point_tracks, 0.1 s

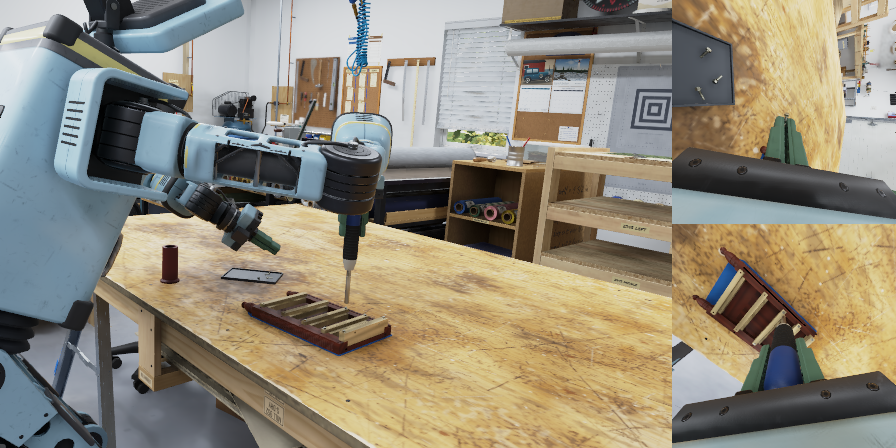R 34 14 1198, -7 98 18, 97 2 23, 32. L -156 61 1433, 79 54 30, 62 -66 -43, 2. Base. Camera 447, 6 -98 -19
0: (355.4, 173.1, 1.176)
1: (339.3, 229.3, 1.192)
2: (363.0, 229.8, 1.204)
10: (233.4, 221.6, 1.396)
11: (275.7, 244.3, 1.428)
12: (270.8, 249.9, 1.438)
base: (0.000, 0.000, 0.000)

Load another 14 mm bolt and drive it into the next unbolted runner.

0: (355.4, 172.7, 1.176)
1: (346.7, 229.1, 1.196)
2: (355.8, 229.3, 1.201)
10: (229.3, 224.5, 1.384)
11: (275.0, 242.1, 1.411)
12: (271.2, 246.6, 1.427)
